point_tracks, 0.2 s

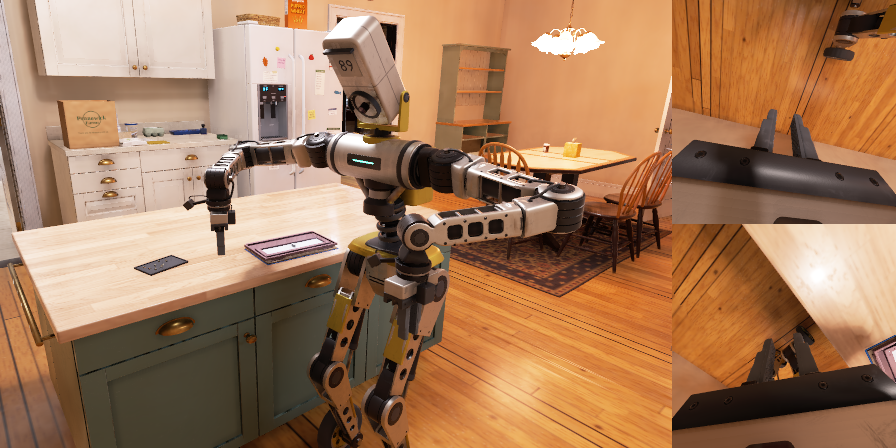R -335 73 1346, -2 95 30, -22 -29 93, 27. L 146 215 930, -2 96 30, 74 -19 65, 21. Base. Camera 620, 2 -95 -30
0: (218.0, 208.3, 1.310)
1: (220.2, 250.7, 1.324)
2: (220.4, 245.1, 1.368)
10: (411.3, 274.5, 0.895)
11: (413.6, 325.9, 0.943)
12: (400.7, 332.7, 0.917)
base: (0.000, 0.000, 0.000)

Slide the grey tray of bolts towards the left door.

0: (218.6, 207.0, 1.323)
1: (220.6, 249.0, 1.337)
2: (221.2, 243.5, 1.381)
10: (404.2, 274.3, 0.895)
11: (407.0, 325.9, 0.943)
12: (393.5, 332.4, 0.917)
base: (0.002, 0.000, -0.004)
